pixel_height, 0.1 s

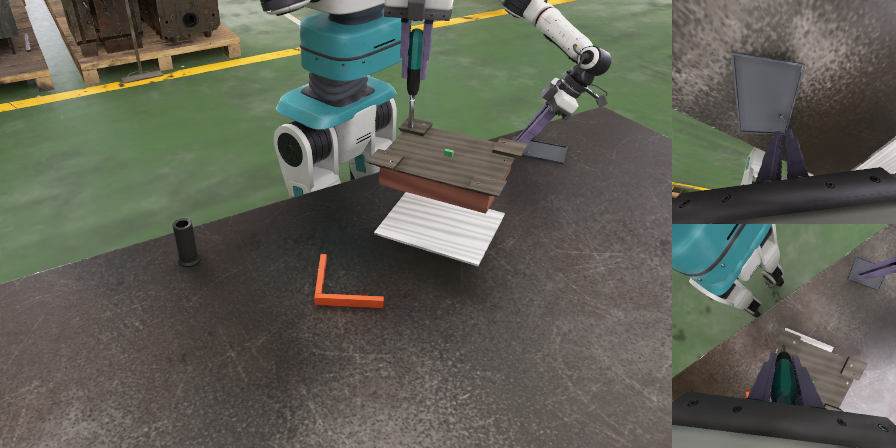R 164 480 1194, 2 100 3, 97 -1 -25, 27. L 500 758 1410, -50 86 5, -11 -1 -99, 8. Base. Camera 802, 0 59 81, 100 0 0

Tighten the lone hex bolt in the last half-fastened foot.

R413071321499500501473 L522139044500500500501 B500500500
